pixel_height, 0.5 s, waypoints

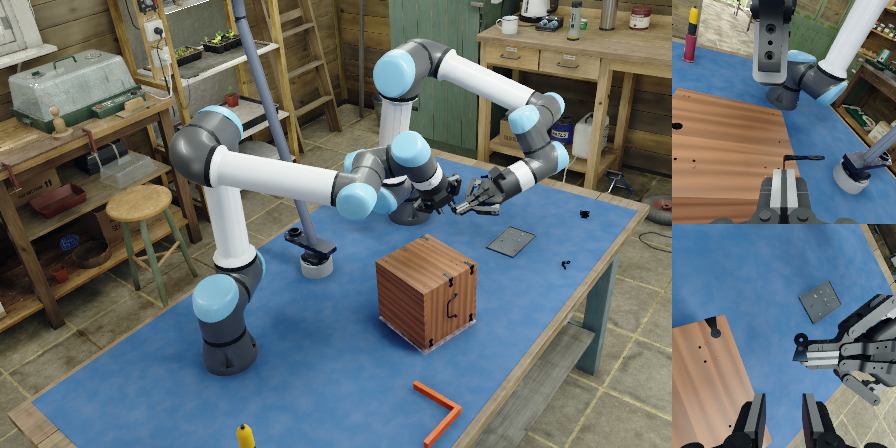R 191 830 1343, 33 82 47, 86 -46 20, 25. L 254 886 1407, -91 32 -27, -38 -38 84, 0. Camera 1183, -5 54 84, 100 10 0

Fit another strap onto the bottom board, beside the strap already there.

R446203337509502497500 L461207302500500501499
